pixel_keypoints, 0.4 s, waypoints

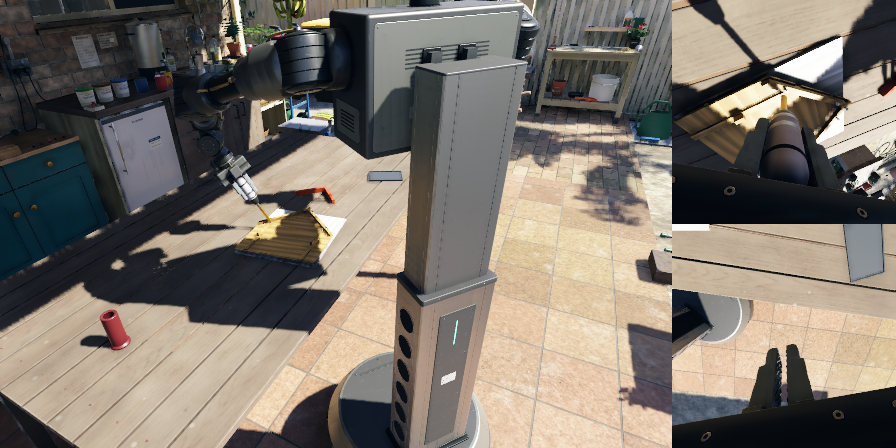R 259 -380 1431, 4 86 51, 12 -52 85, 7. L -299 -107 1409, 49 74 46, 71 -65 28, 32. Base. Camera 767, -4 -86 -51

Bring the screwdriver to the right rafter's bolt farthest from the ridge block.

R574284500573339497573334503 L392408499415448495410453502 B500500500
